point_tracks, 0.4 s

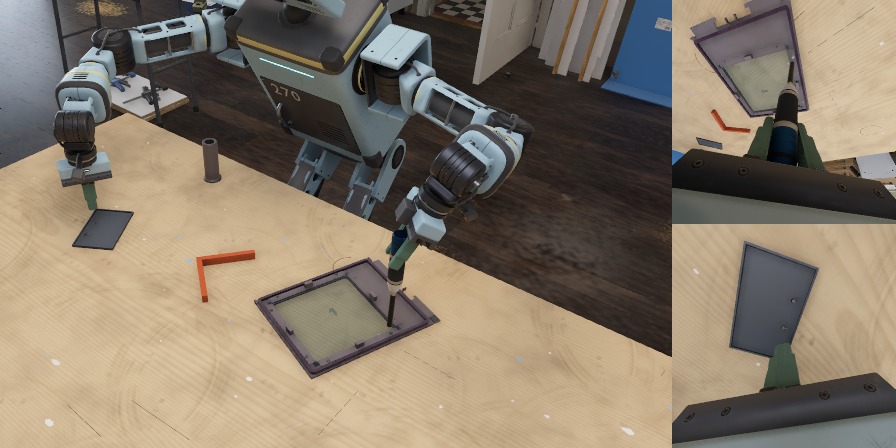R -585 -49 1612, -3 81 59, -90 23 -36, 0. L 108 59 1234, -47 73 50, 7 60 -80, 30. Base. Camera 989, 4 -80 -59
0: (81.7, 159.5, 1.541)
1: (95.4, 201.7, 1.615)
2: (86.8, 203.5, 1.608)
10: (428.8, 206.8, 1.174)
11: (395.4, 263.8, 1.214)
12: (391.8, 246.5, 1.254)
base: (0.000, 0.000, 0.000)

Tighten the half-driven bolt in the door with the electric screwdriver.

0: (81.6, 159.4, 1.541)
1: (95.4, 201.6, 1.615)
2: (86.7, 203.4, 1.608)
10: (429.6, 207.8, 1.176)
11: (395.2, 259.4, 1.229)
12: (393.7, 252.5, 1.245)
